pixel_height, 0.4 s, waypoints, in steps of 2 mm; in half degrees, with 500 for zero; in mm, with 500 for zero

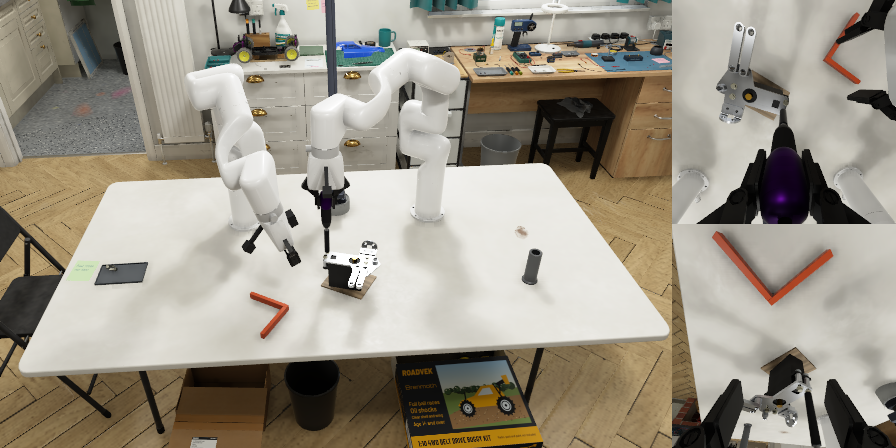R -147 983 1265, 27 96 12, -40 0 92, 80. L -43 877 1366, -1 100 0, -100 -1 -6, 35. Camera 1938, -1 58 82, 100 2 0

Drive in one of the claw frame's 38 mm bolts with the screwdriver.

R288250477 L325200527501500500465
